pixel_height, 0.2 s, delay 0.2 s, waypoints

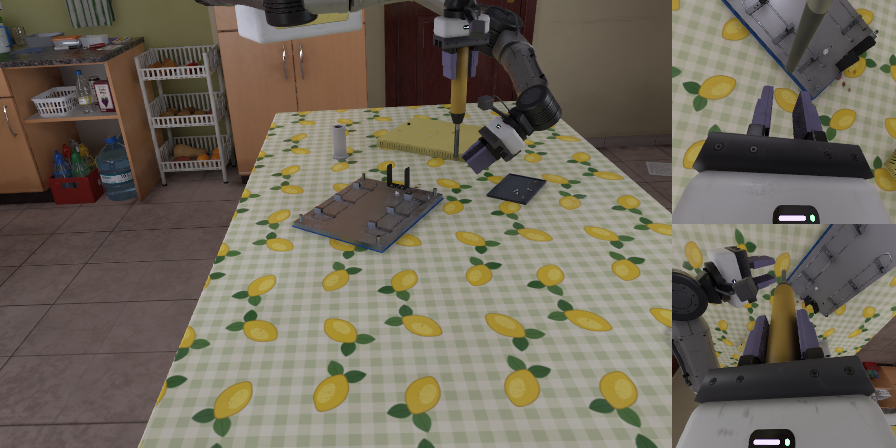R 234 251 1107, 1 100 1, -97 1 -25, 31. L 275 451 1111, -78 63 -7, -9 0 100, 27. Base. Camera 571, -3 47 88, 100 6 0

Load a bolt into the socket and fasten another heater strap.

R459066327500500501469 L474160121507497497500 B499500500
